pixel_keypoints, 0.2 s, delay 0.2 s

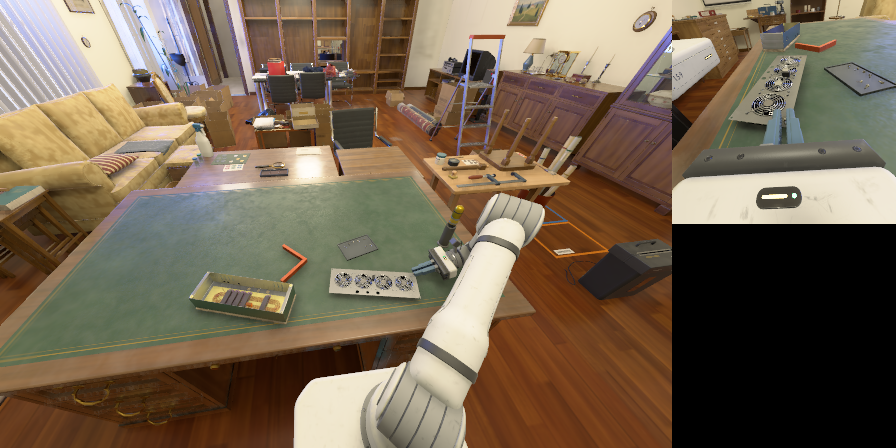R 292 172 814, -94 34 6, -19 -66 73, 6. Base. Camera 709, 0 -75 -66

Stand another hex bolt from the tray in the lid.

R610554503579573508577568498 B500500500
